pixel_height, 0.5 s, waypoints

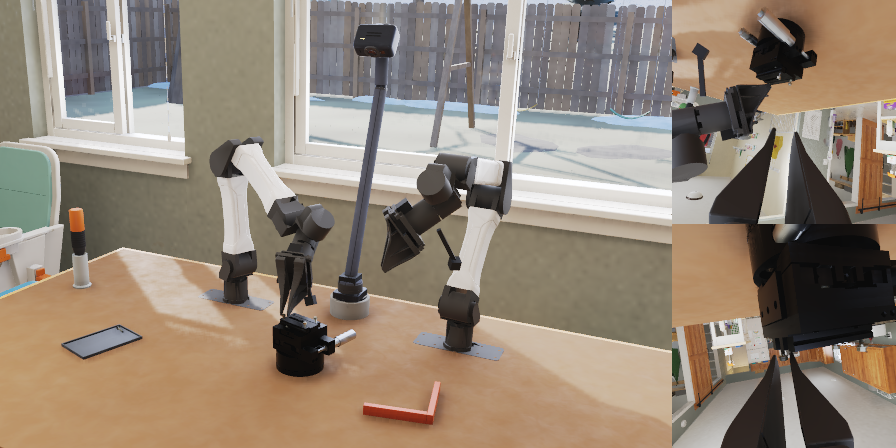R -95 609 1420, -23 42 -88, 97 3 -24, 12. L 115 493 1388, -80 60 -2, 3 0 -100, 17. Camera 728, 1 28 96, 100 -2 0

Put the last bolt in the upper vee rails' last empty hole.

R285303129502501501500 L386265235
